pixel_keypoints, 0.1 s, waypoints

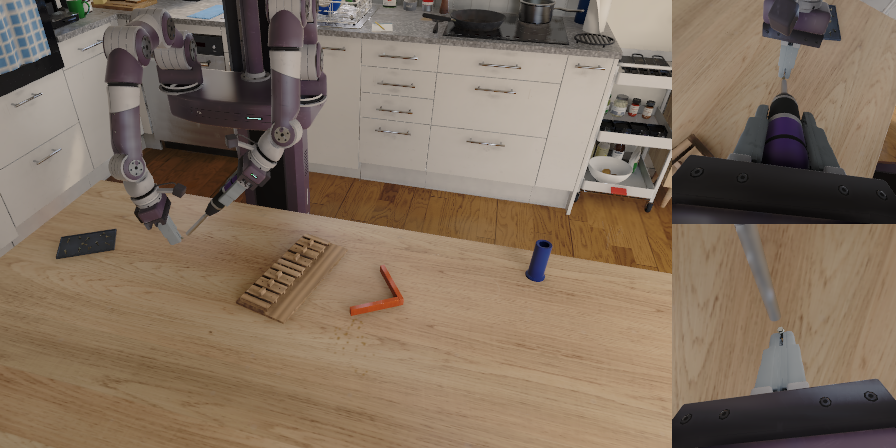R -415 36 1321, 30 75 59, 12 58 -81, 2. L -270 -72 1267, -70 63 35, -12 -58 81, 36. Base. Camera 876, 0 -81 -58

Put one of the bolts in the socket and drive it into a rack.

R318464499342516496341520501 L421406500391447497390462503 B500499500
